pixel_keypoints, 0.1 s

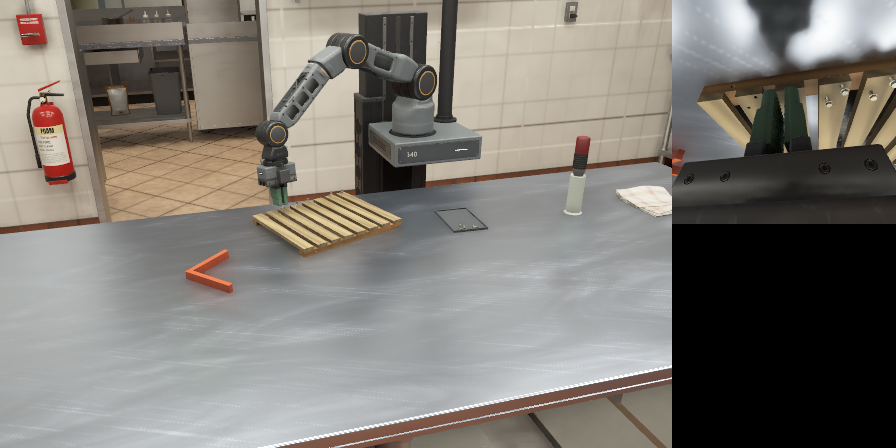R -158 -66 1654, 9 96 28, 82 -23 53, 6. Base. Camera 638, -2 -92 -40

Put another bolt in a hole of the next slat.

R438402501440466502446464499 B500500500
